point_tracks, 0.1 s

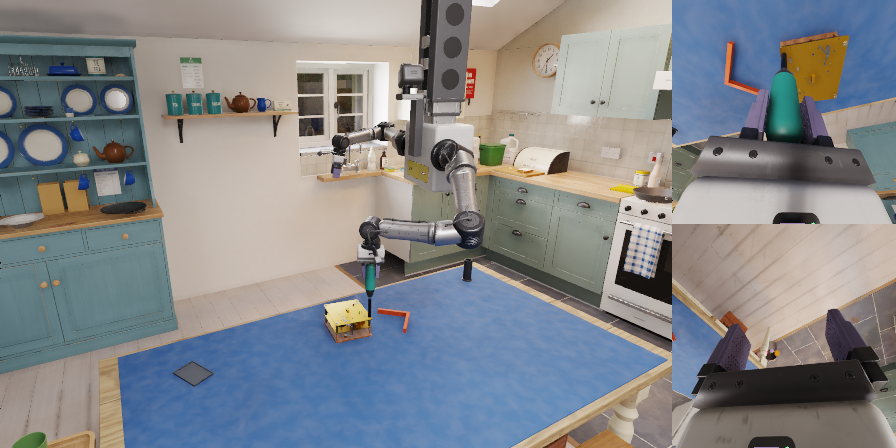R -4 -274 2324, -17 94 29, -10 -31 95, 94. L 125 179 1550, 1 95 31, -100 0 3, 36. Base. Camera 912, -1 -95 -31
0: (337.9, 150.8, 2.289)
1: (335.3, 174.8, 2.270)
2: (333.2, 170.6, 2.378)
10: (369.9, 241.4, 1.513)
11: (361.6, 272.3, 1.551)
12: (377.1, 272.3, 1.549)
base: (0.000, 0.000, 0.000)

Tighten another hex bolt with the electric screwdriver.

0: (338.0, 150.8, 2.289)
1: (335.3, 174.7, 2.270)
2: (333.3, 170.6, 2.378)
10: (370.1, 242.4, 1.515)
11: (366.7, 273.2, 1.553)
12: (372.2, 273.3, 1.552)
